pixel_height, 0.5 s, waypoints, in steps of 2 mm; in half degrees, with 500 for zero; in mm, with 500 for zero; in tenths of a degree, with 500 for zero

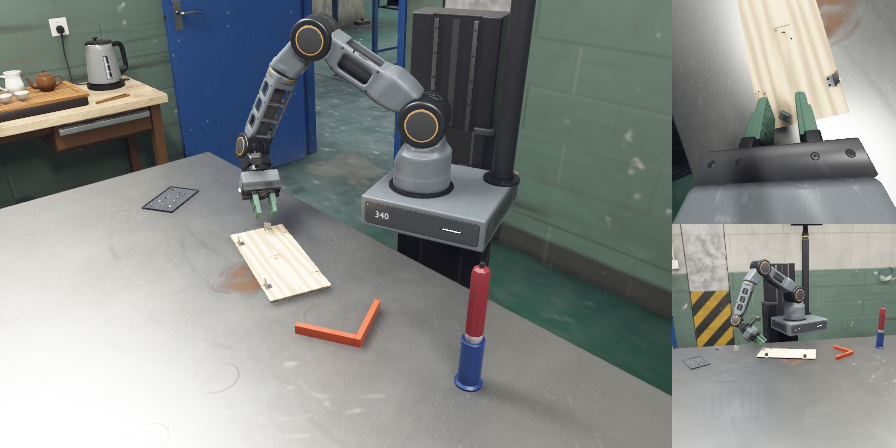R -184 656 1312, 22 61 -76, -94 -6 -33, 28. Base. Camera 1477, -1 47 88, 100 2 0

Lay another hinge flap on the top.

R263209411540451531494 B500500500
